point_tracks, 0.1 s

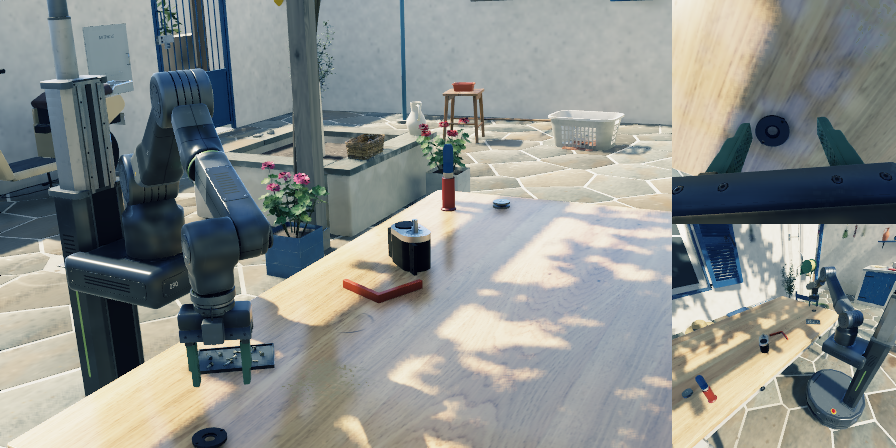R -183 245 1265, 5 95 30, 100 -6 1, 69. Base. Camera 1441, -5 -96 -29
0: (213.5, 306.6, 1.230)
1: (193.0, 377.2, 1.265)
2: (248.6, 373.9, 1.266)
base: (0.000, 0.000, 0.000)

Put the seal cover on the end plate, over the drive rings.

0: (200.6, 324.0, 1.201)
1: (179.7, 395.9, 1.236)
2: (236.6, 392.8, 1.236)
